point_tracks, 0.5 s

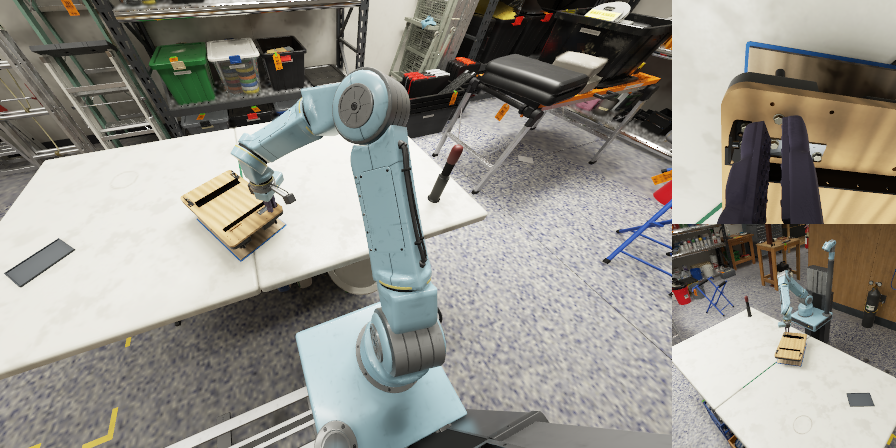R -204 -52 702, 0 62 79, -31 75 -59, 9. Base. Camera 637, 0 -62 -78
0: (259.8, 176.4, 0.608)
1: (272.0, 203.2, 0.710)
2: (267.6, 209.6, 0.693)
base: (0.000, 0.000, 0.000)

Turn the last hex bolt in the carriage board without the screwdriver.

0: (259.6, 177.3, 0.610)
1: (272.3, 203.9, 0.713)
2: (266.8, 210.2, 0.696)
